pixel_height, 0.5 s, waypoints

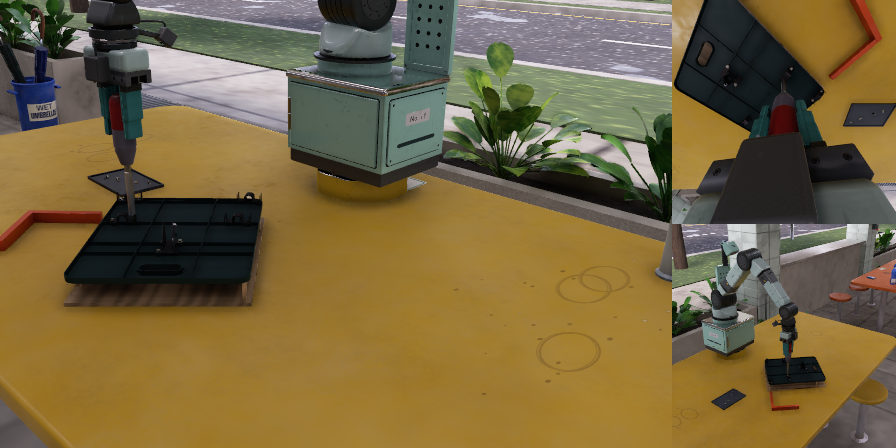R -325 276 1015, 0 100 -1, -82 0 57, 35. Camera 479, 1 39 92, 100 -2 0

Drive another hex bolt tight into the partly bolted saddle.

R122129200500500500490
